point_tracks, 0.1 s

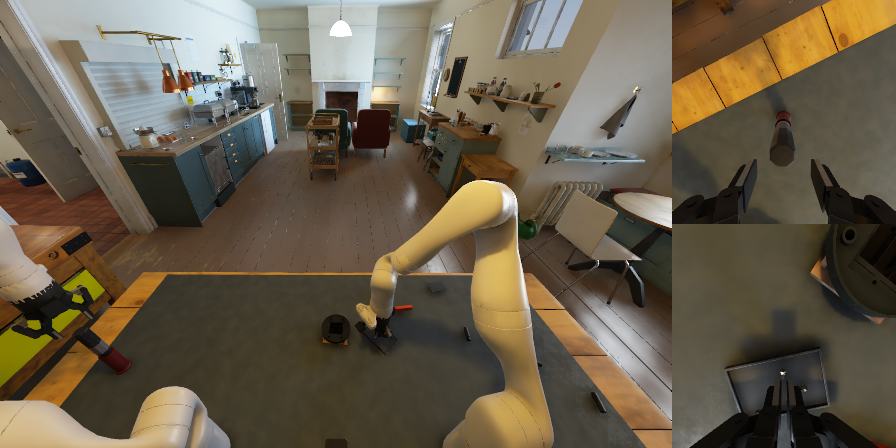R 156 395 830, 5 80 60, -48 -50 72, 5. L -727 272 616, 0 82 57, 44 -52 74, 56. Camera 843, 0 -82 -58
0: (379.4, 311.1, 0.759)
1: (379.3, 332.4, 0.821)
2: (375.1, 326.6, 0.839)
10: (37.2, 294.3, 0.547)
11: (87.8, 310.8, 0.644)
12: (51.4, 334.3, 0.587)

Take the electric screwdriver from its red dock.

0: (379.5, 311.1, 0.759)
1: (379.4, 332.6, 0.821)
2: (375.0, 326.4, 0.840)
10: (37.6, 294.6, 0.548)
11: (88.0, 311.1, 0.645)
12: (51.7, 334.5, 0.588)
